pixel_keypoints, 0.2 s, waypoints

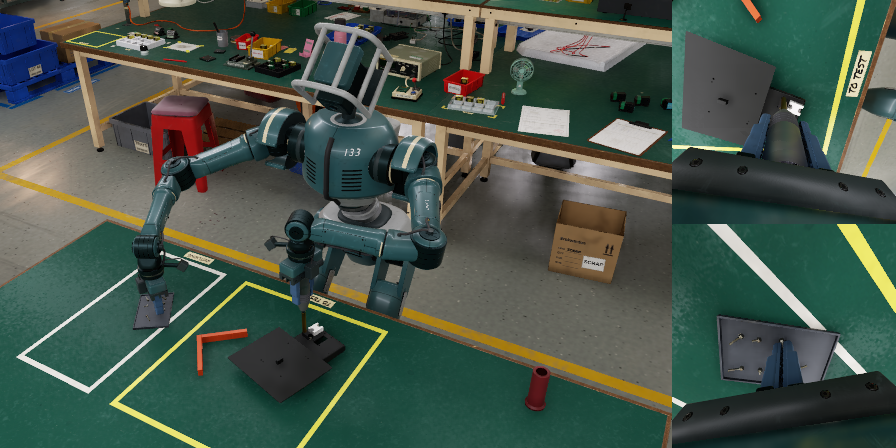R -494 237 1862, 1 85 53, 47 46 -75, 2. L -84 179 1683, 1 84 54, 63 -42 65, 37. Base. Camera 1202, -1 -85 -53

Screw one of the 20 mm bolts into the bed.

R317571498322620497323625500 L464546499468602492463608507 B500500500
